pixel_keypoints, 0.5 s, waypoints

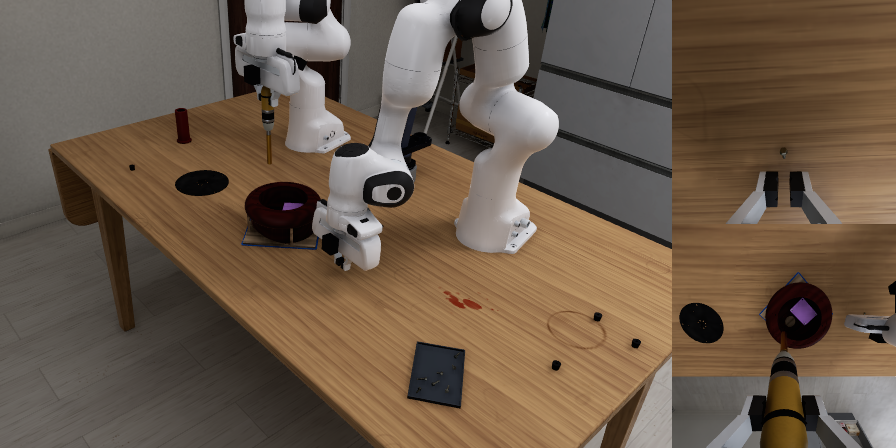R -159 -293 1440, -3 85 52, 66 41 -63, 29. L 15 88 1427, -7 86 50, 62 43 -65, 9. Camera 859, 3 -85 -53

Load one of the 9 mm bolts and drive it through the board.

R430234499429309493434313506 L509494505510567503500556506
